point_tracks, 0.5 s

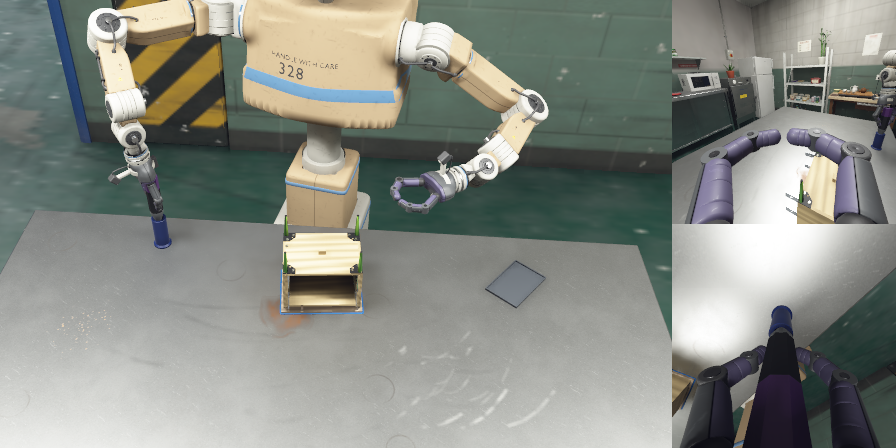R -477 -61 1956, 8 69 72, -57 -56 60, 27, tips 0 -26 145, 0 18 146. L 133 -50 1654, -87 31 -39, -50 -59 64, 5, tips 0 11 130, 0 -11 131. Base. Camera 1416, 3 -75 -66
0: (140.6, 165.7, 1.870)
1: (156.7, 204.6, 1.942)
2: (149.3, 194.9, 1.970)
3: (0.000, -0.026, 0.145)
4: (0.000, 0.018, 0.146)
10: (438.8, 184.3, 1.701)
11: (391.7, 197.0, 1.662)
12: (398.0, 203.5, 1.646)
13: (0.000, 0.011, 0.130)
14: (0.000, -0.011, 0.131)
base: (0.000, 0.000, 0.000)

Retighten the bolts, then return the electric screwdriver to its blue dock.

0: (140.9, 166.4, 1.871)
1: (155.8, 203.7, 1.948)
2: (150.7, 197.1, 1.967)
3: (0.000, -0.009, 0.140)
4: (0.000, -0.007, 0.135)
10: (438.9, 184.4, 1.701)
11: (391.8, 197.0, 1.662)
12: (398.0, 203.5, 1.646)
